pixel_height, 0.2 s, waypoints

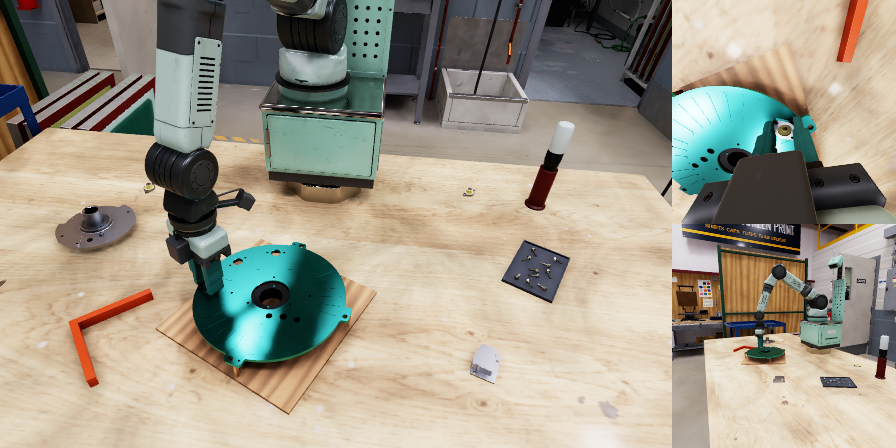R -202 538 511, 0 100 1, -76 0 65, 26. Camera 600, 2 62 78, 100 -3 0

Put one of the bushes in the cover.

R208281059500500500474
